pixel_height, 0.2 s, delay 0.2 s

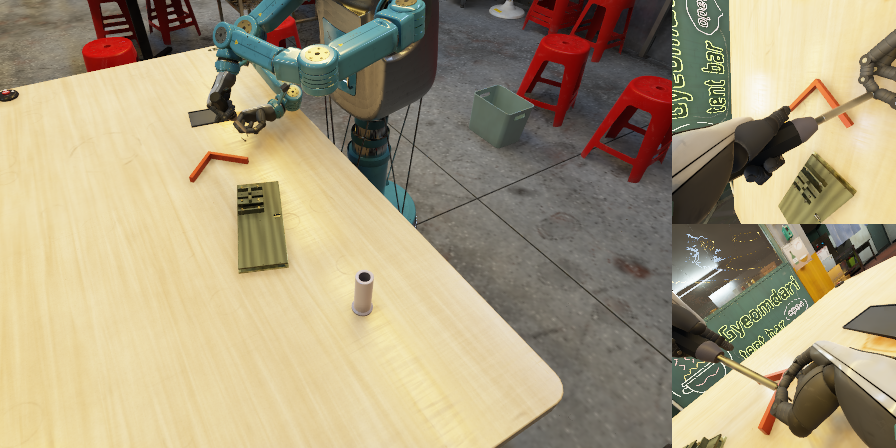R -278 774 1167, -16 20 -97, -98 4 17, 0, tips 18 39 107, 20 52 107, 7 45 63. L -271 667 1046, 47 75 -46, 88 -39 26, 0, tips 67 -96 78, 21 -32 72, 5 -29 60. Base. Camera 833, 0 71 71, 100 -1 0

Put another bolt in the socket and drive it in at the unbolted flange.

R244133059t501504498i500497498 L233122171497505502500t498500502i500500493m500494497 B500500500
